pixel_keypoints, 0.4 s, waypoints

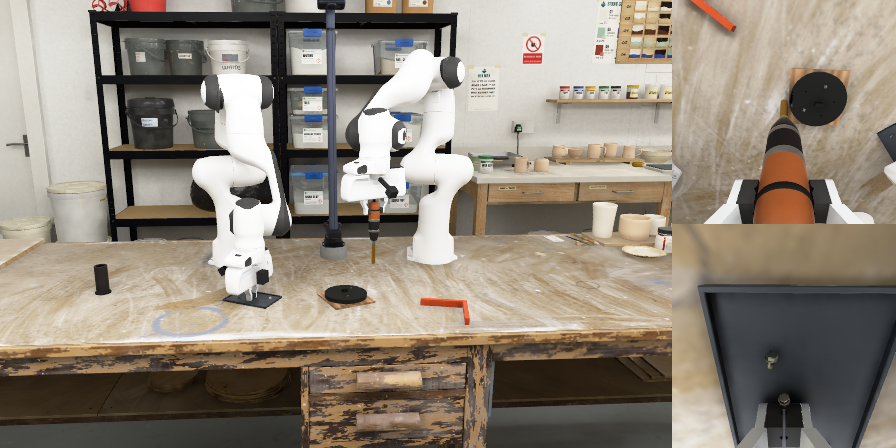R -250 211 1664, 0 97 24, 41 -22 88, 2. L 110 -42 1625, 1 97 24, -89 11 -45, 32. Camera 618, 0 -97 -24

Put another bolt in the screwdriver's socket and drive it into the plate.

R416528495415587497418586492 L537415500534476504539476496
